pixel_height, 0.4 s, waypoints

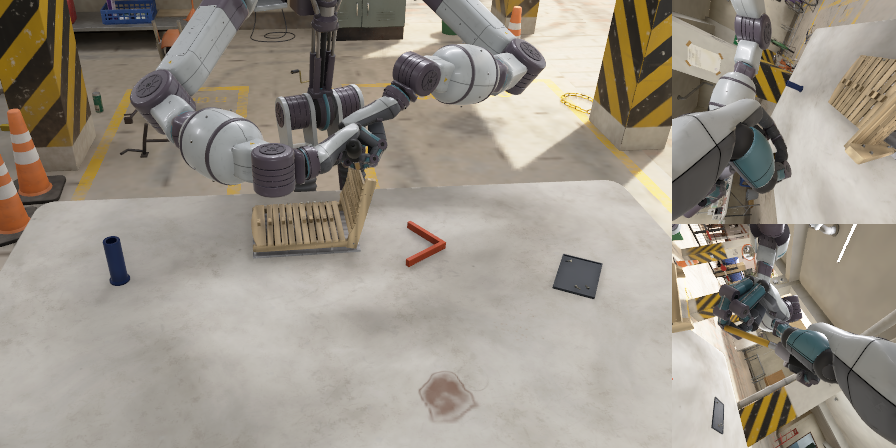R 103 630 1189, 86 51 6, 32 -63 70, 0, tips 86 117 98, 31 58 100, 7 49 87. L 51 696 1300, -6 85 -53, 99 10 5, 0, tips 25 -51 133, 28 -65 135, 8 -55 83. Base. Camera 966, 0 54 84, 100 0 0

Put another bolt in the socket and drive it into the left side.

R384166336500500500500t497501501i500500495m501502494 L357171259500500500500t499498499i500500500m501500505 B500500500
